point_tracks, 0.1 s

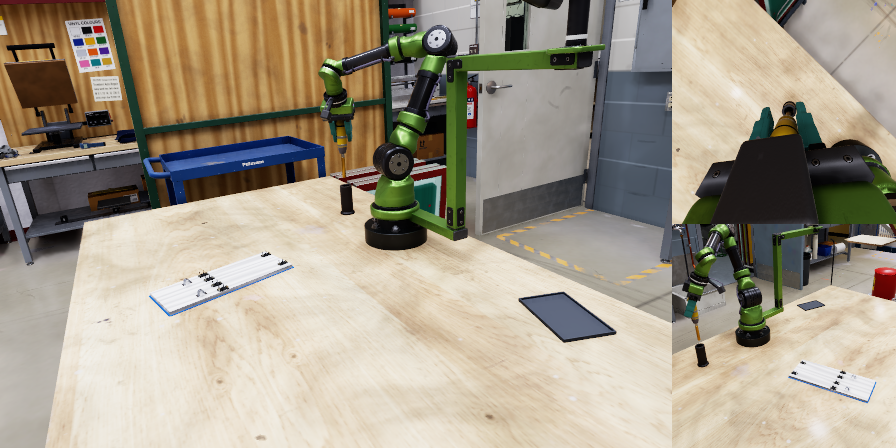R 21 -275 1447, 16 71 69, 97 -1 -22, 34. Camera 473, -8 -94 -33
0: (335.7, 101.6, 1.364)
1: (333.4, 136.0, 1.453)
2: (350.3, 135.1, 1.441)

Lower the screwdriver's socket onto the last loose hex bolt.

0: (330.5, 94.6, 1.349)
1: (329.5, 129.7, 1.436)
2: (343.5, 128.9, 1.427)
